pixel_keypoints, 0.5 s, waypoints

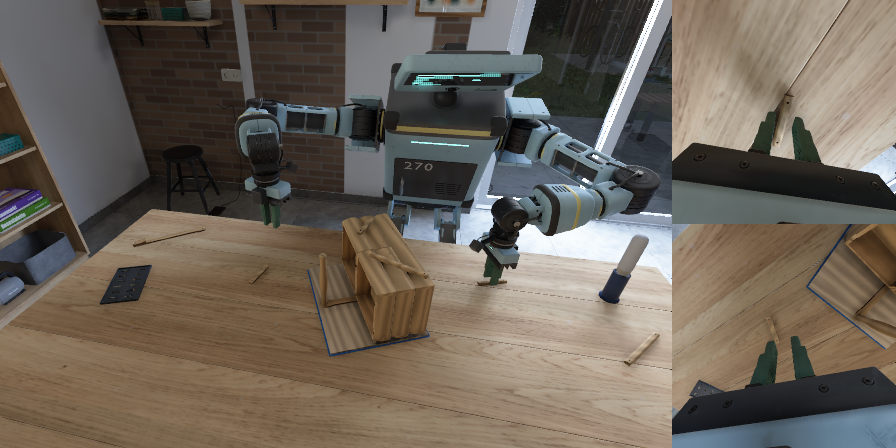R -174 -6 981, 0 84 55, 87 27 -41, 21. L 438 151 1027, 1 84 54, -14 -54 83, 25. Base. Camera 1468, 0 -84 -54

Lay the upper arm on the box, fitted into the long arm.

R431435500429492500441498500 L662532506648574506656590506
